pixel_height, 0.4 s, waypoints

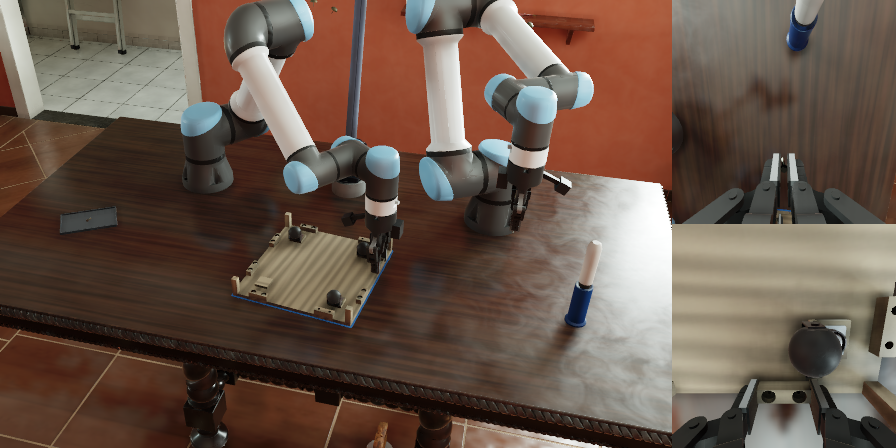R 111 1041 1383, 1 100 0, 36 0 93, 46. L 396 845 1268, 0 100 1, -25 1 -97, 6. Camera 1075, 0 56 83, 100 -1 0

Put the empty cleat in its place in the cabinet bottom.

R378258034500500501515 L515219230500500500494
